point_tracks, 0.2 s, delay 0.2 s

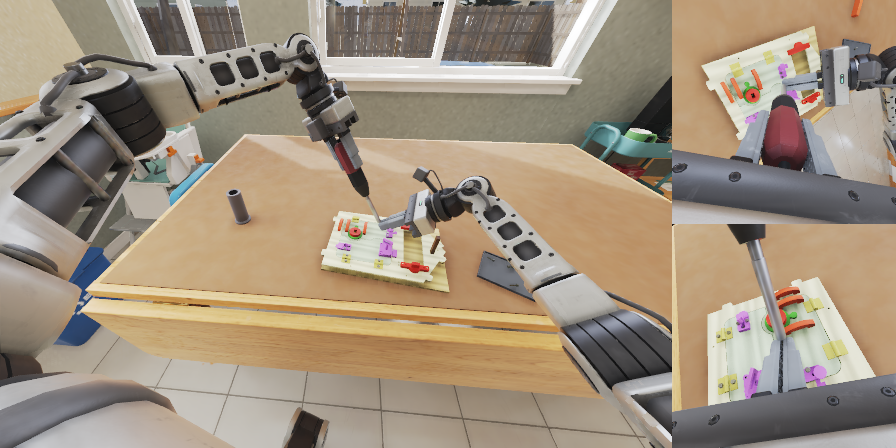R 124 1 574, -74 28 61, 34 -63 70, 2. L 31 -135 496, 47 75 47, 61 11 -79, 34. Base. Head 20 42. Camera 459, 0 -74 -67
0: (430.4, 208.5, 0.501)
1: (382.7, 226.1, 0.567)
2: (384.3, 220.7, 0.582)
10: (322.1, 108.5, 0.440)
11: (357.5, 160.7, 0.474)
12: (341.4, 163.3, 0.517)
base: (0.000, 0.000, 0.000)
head: (0.342, 0.732)

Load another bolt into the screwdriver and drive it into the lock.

0: (429.7, 207.5, 0.499)
1: (381.8, 224.8, 0.565)
2: (383.3, 219.8, 0.579)
10: (319.8, 107.6, 0.439)
11: (350.5, 160.6, 0.486)
12: (344.5, 161.7, 0.502)
